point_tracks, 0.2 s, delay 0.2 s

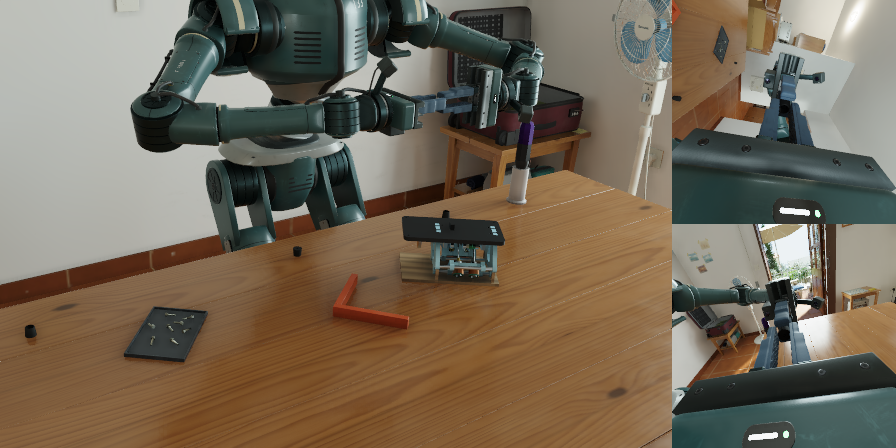R 179 -221 1399, 82 -20 54, 57 36 -74, 17. L 200 -224 1415, -82 20 -54, 4 -91 -40, 15. Base. Camera 688, 4 -91 -40
0: (381.5, 109.3, 1.334)
1: (426.5, 99.1, 1.413)
2: (440.0, 103.9, 1.386)
10: (489.9, 94.1, 1.479)
11: (444.5, 91.8, 1.408)
12: (442.5, 110.3, 1.422)
base: (0.000, 0.000, 0.000)

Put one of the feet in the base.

0: (381.5, 109.2, 1.334)
1: (424.0, 98.1, 1.418)
2: (442.7, 104.7, 1.381)
10: (489.9, 94.1, 1.479)
11: (444.0, 95.8, 1.411)
12: (442.9, 106.6, 1.419)
